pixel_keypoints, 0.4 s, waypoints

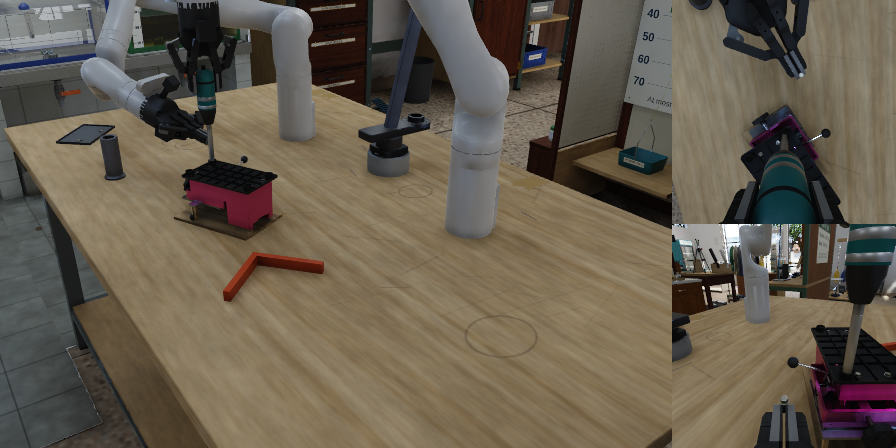R -294 -194 1405, 82 47 -31, -52 39 -76, 2. L -254 -278 1241, 0 89 45, 90 -19 39, 36. Camera 586, 0 -89 -46

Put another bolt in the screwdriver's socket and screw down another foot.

R325333500368366498363368502 L362162501379257499355260502
